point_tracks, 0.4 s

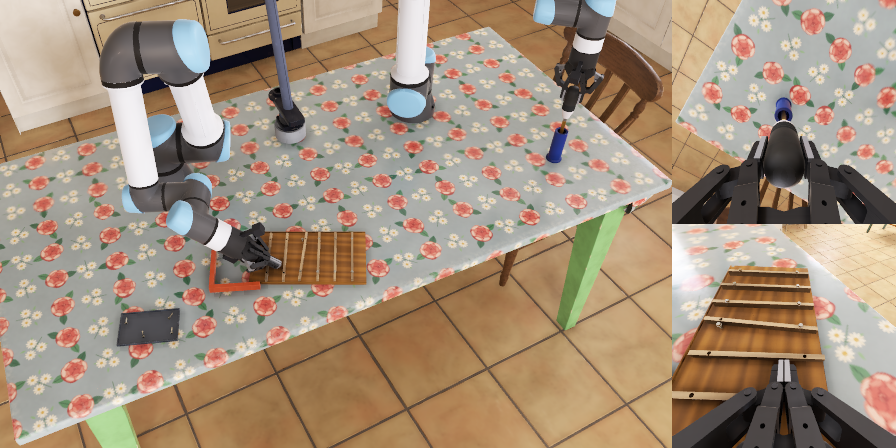R -170 100 1762, 78 43 46, 1 73 -69, 0. L 674 -370 1894, -1 71 70, -89 -33 32, 35. Camera 2151, -1 -68 -73
0: (232.5, 241.9, 1.707)
1: (271.1, 257.8, 1.769)
2: (270.7, 263.6, 1.755)
10: (582.9, 55.7, 1.810)
11: (561.8, 90.6, 1.903)
12: (581.3, 95.7, 1.885)

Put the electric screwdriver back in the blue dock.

0: (233.3, 242.6, 1.710)
1: (271.7, 258.6, 1.772)
2: (271.3, 264.3, 1.759)
10: (578.3, 70.0, 1.843)
11: (559.6, 104.1, 1.935)
12: (575.2, 108.3, 1.920)
